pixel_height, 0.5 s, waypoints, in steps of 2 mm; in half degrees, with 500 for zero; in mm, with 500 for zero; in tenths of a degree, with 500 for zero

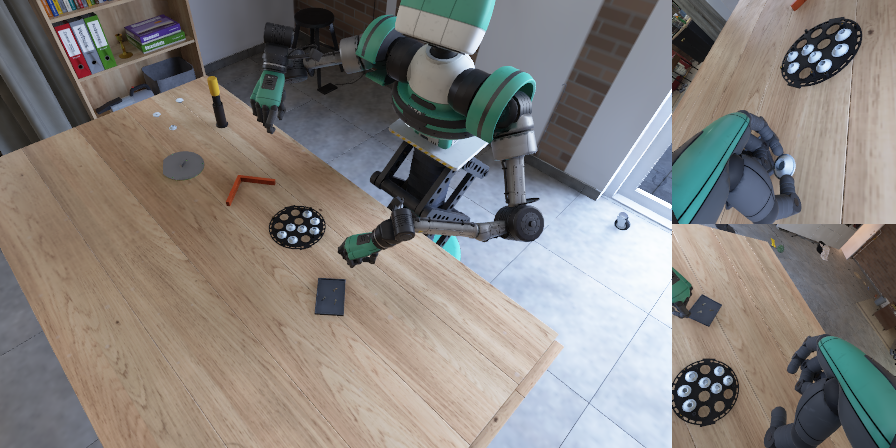R -148 680 938, 0 100 0, -26 0 -97, 26, tips 16 18 107, 17 76 108, 6 44 74, -10 40 66, -21 39 60. L 73 969 710, 0 100 0, 99 0 -17, 14, tips 17 -27 106, 17 -67 108, 6 -44 65, -10 -42 57, -22 -41 52. Base. Camera 1774, 1 75 66, 100 -1 0

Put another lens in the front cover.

R276125547500500500501t500499500m500500500l500500500 L317236402500526500486t500496498i501504498m500500500r500500500l501501501 B500500500
